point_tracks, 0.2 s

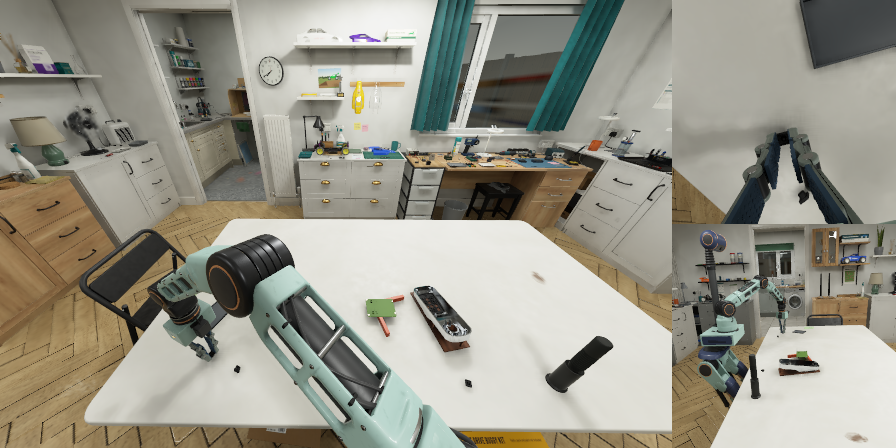R -384 386 679, 1 84 55, 42 -50 76, 15. Base. Head 1 33. Camera 725, 0 -84 -54
0: (194.4, 327.1, 0.613)
1: (203.4, 355.6, 0.666)
2: (213.1, 345.0, 0.692)
base: (0.000, 0.000, 0.000)
head: (0.015, 0.574)

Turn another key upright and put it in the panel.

0: (196.8, 321.5, 0.605)
1: (206.3, 349.9, 0.659)
2: (214.8, 341.2, 0.681)
head: (0.015, 0.573)
